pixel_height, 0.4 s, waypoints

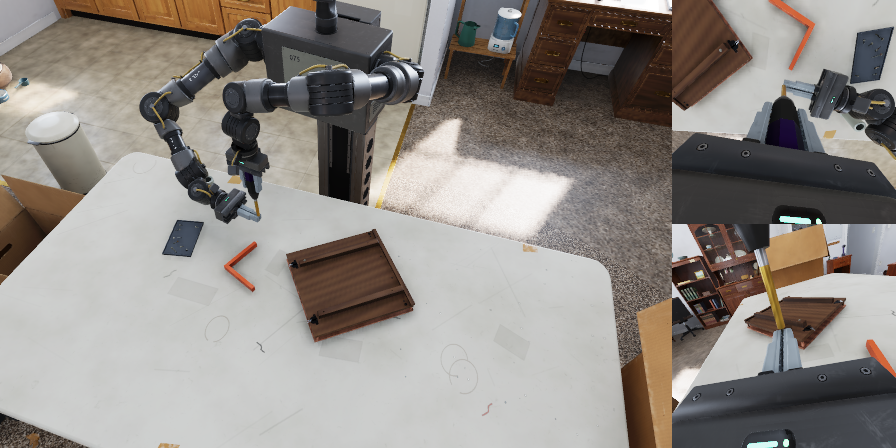R -242 1042 910, 89 7 -45, -45 0 -89, 2. L -234 895 905, 0 100 0, -89 0 45, 33. Base. Camera 1166, 1 76 65, 100 -1 0

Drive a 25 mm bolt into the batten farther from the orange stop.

R255216127500500500502 L252186265500500500467 B500500501
